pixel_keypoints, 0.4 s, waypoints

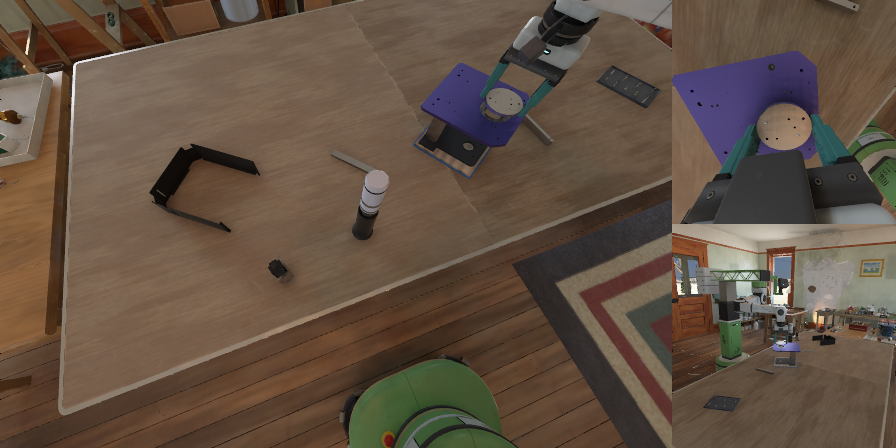R 350 -258 497, -1 36 93, 79 58 -22, 73. Base. Head -20 68. Camera 528, 0 -37 -93

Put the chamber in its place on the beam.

R712224522646302514684331520 B500500500 E499500
